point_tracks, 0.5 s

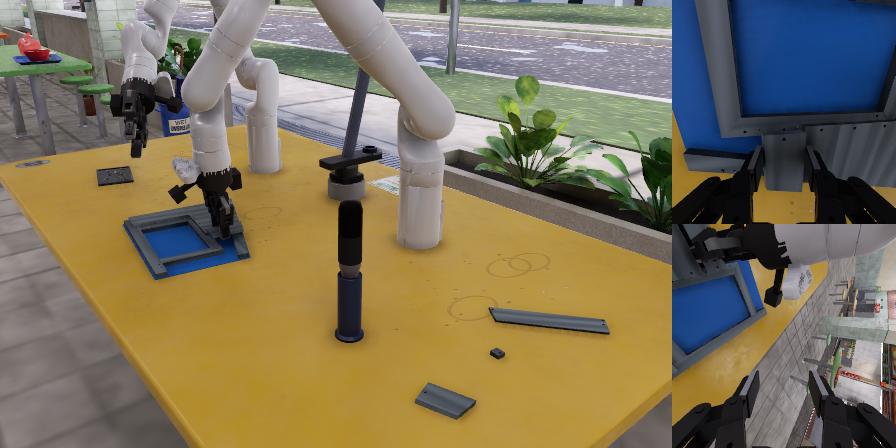R -427 -177 1214, 10 85 -52, 8 -53 -84, 54. L -254 0 1260, 0 84 55, -51 -47 72, 43. Camera 536, 0 -92 -39
0: (136.9, 97.6, 1.277)
1: (136.3, 150.5, 1.246)
2: (128.5, 127.5, 1.183)
10: (212.9, 174.5, 1.195)
11: (214.1, 216.2, 1.283)
12: (224.6, 229.9, 1.238)

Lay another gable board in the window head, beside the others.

0: (136.9, 97.6, 1.277)
1: (136.3, 150.4, 1.246)
2: (128.5, 127.4, 1.183)
10: (213.9, 177.0, 1.193)
11: (214.5, 217.8, 1.282)
12: (223.7, 231.2, 1.241)
